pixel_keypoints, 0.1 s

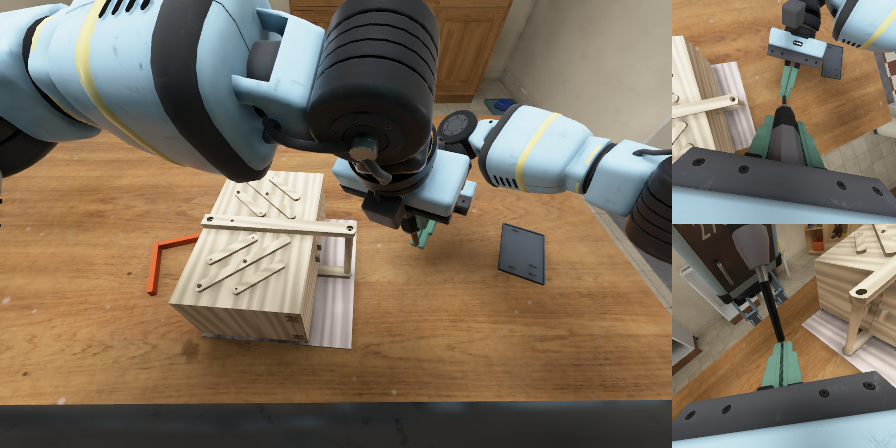R 146 29 494, -40 91 -10, -84 -32 44, 2. L 90 -13 350, 32 33 89, 85 32 -42, 29. Base. Camera 568, 0 -62 -78

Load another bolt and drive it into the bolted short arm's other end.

R606432497585525498577520493 L557412512578488526563480491
